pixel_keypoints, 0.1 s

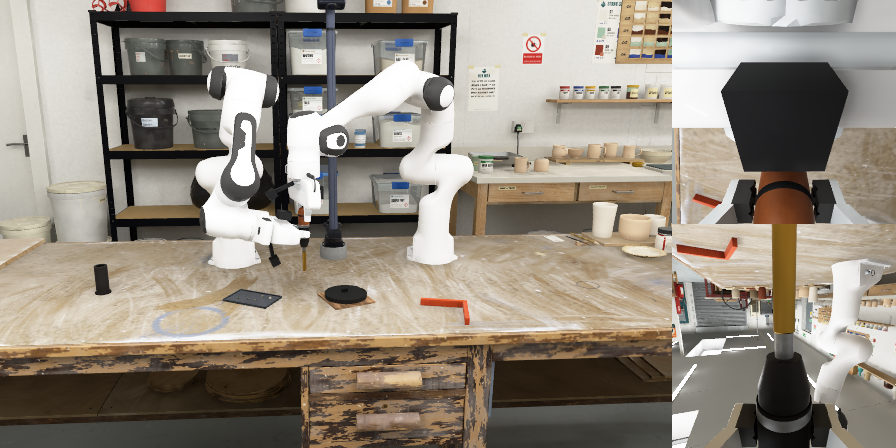R -94 22 1590, 92 12 37, -33 -22 92, 32. L -89 -25 1581, 0 97 23, -34 -22 92, 37. Camera 618, 0 -97 -24

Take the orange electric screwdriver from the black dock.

R425503500467511509465509491 L467422500467484490469487511
